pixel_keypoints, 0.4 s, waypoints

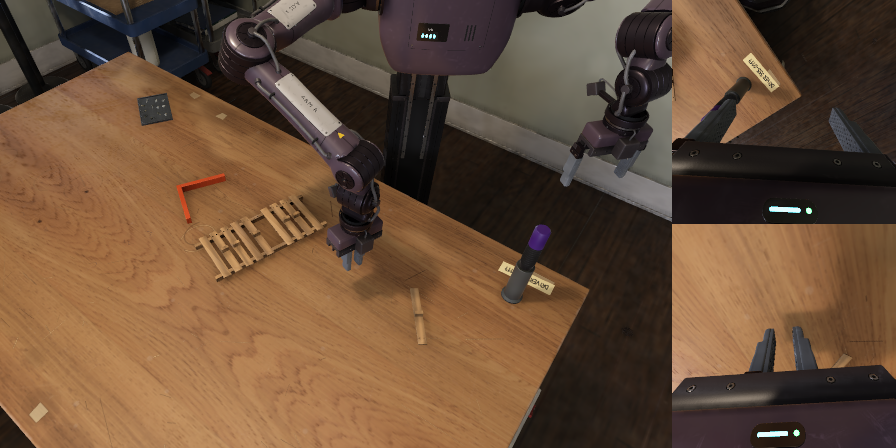R 37 83 1102, -3 68 74, 83 -40 39, 20. L 512 -98 991, -1 67 75, 98 -15 15, 110. Base. Camera 964, 1 -66 -75

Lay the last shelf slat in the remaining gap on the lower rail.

R550523477541585476550567483 L781352500784418500725432500 B500500500
